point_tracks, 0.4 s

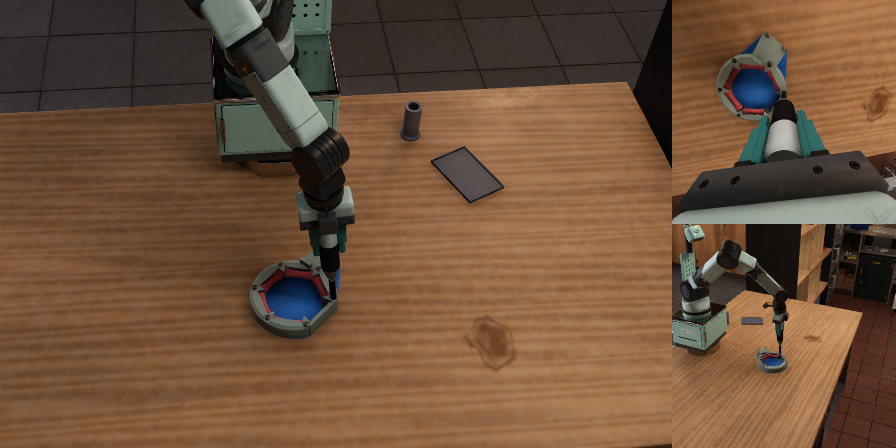R -13 37 1619, 5 66 75, 99 -14 5, 36. Camera 1429, 4 -66 -75
0: (323.3, 198.1, 1.529)
1: (312.3, 245.8, 1.618)
2: (342.8, 241.6, 1.620)

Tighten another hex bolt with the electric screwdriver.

0: (278.7, 208.2, 1.531)
1: (291.9, 252.4, 1.623)
2: (315.4, 244.6, 1.616)
